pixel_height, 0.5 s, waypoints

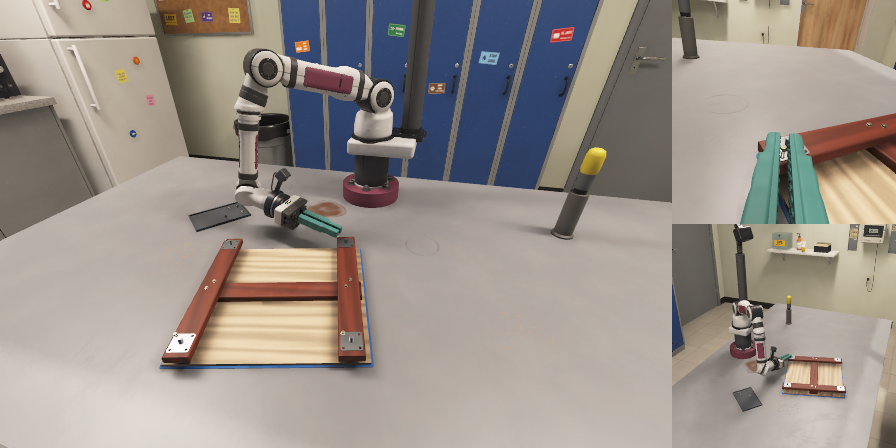R -10 378 591, 88 20 -44, -45 0 -89, 6. Camera 434, -1 52 85, 100 2 0

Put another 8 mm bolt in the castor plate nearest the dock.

R336232050500500500494
